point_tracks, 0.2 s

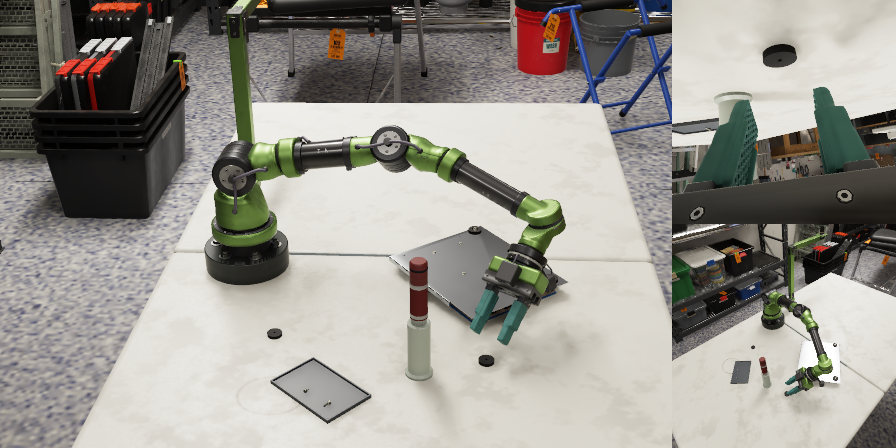R 263 181 1685, -46 87 -17, 75 28 -59, 44. Camera 1019, -4 -88 -47
0: (520.4, 267.6, 1.705)
1: (474.3, 323.4, 1.704)
2: (506.2, 336.4, 1.666)

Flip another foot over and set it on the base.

0: (518.8, 274.0, 1.710)
1: (471.0, 327.4, 1.697)
2: (503.3, 340.3, 1.660)
